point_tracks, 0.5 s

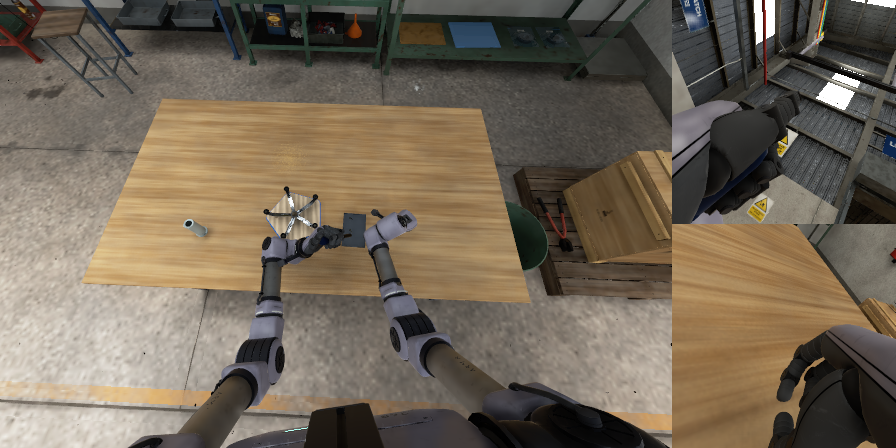R 250 5 916, 1 37 93, 78 -59 22, 2, tips 15 34 108, 22 58 110, 5 43 74, -11 40 66, -27 38 59. L 15 71 602, 79 36 -50, -21 92 34, 0, tips 66 -94 79, 21 -41 73, 5 -39 73, -11 -36 71, -28 -44 73. Base. Camera 890, 0 -36 -93
0: (404.4, 212.3, 0.804)
1: (394.3, 225.9, 0.914)
2: (398.0, 222.8, 0.918)
3: (0.015, 0.034, 0.108)
4: (0.022, 0.058, 0.110)
5: (0.005, 0.043, 0.074)
6: (-0.011, 0.040, 0.066)
7: (-0.027, 0.038, 0.059)
10: (308.3, 232.2, 0.662)
11: (340.0, 252.5, 0.605)
12: (341.6, 246.0, 0.599)
13: (0.066, -0.094, 0.079)
14: (0.021, -0.041, 0.073)
15: (0.005, -0.039, 0.073)
16: (-0.011, -0.036, 0.071)
17: (-0.028, -0.044, 0.073)
base: (0.000, 0.000, 0.000)

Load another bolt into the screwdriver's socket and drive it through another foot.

0: (403.8, 212.0, 0.805)
1: (393.9, 225.6, 0.914)
2: (397.5, 222.6, 0.919)
4: (0.021, 0.058, 0.110)
10: (307.8, 231.6, 0.661)
11: (339.6, 252.1, 0.605)
12: (341.2, 245.5, 0.598)
13: (0.064, -0.095, 0.079)
14: (0.021, -0.042, 0.070)
15: (0.005, -0.041, 0.067)
16: (-0.011, -0.038, 0.066)
17: (-0.028, -0.044, 0.071)
base: (0.040, 0.139, -0.143)
